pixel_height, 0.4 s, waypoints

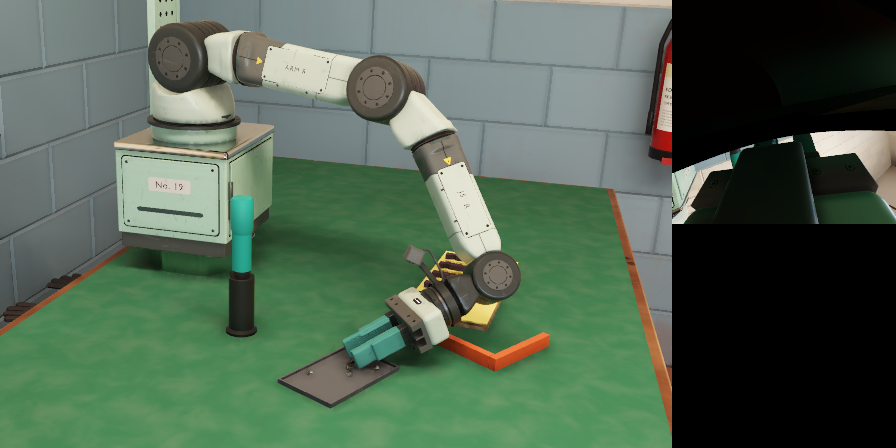R 51 529 1065, -86 40 -31, 33 0 -94, 24. Camera 552, 1 31 95, 100 -4 0

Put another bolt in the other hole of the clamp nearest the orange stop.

R356350023500499500483
